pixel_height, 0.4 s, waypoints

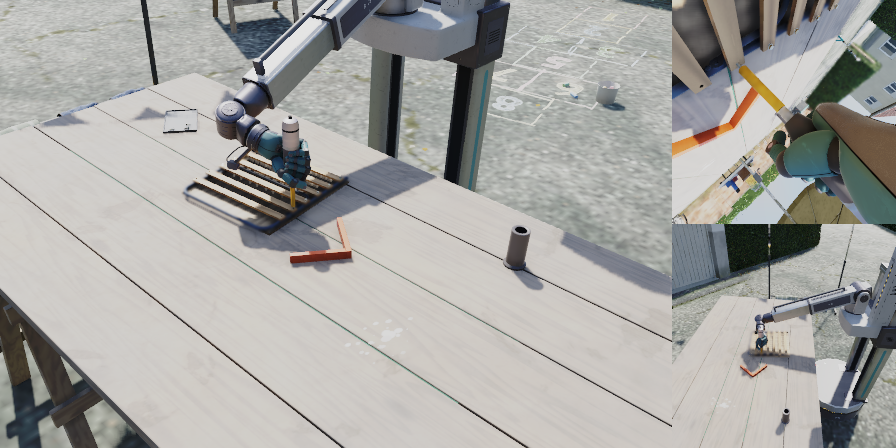R -67 722 1231, 36 13 -92, 87 31 39, 0, tips 36 65 102, 19 31 73, 6 28 74, -9 26 69, -21 27 69. Base. Camera 853, 1 56 83, 100 -1 0

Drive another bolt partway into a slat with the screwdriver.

R301181128501500500500t498504498i501499491m500500499r500503484l503501479
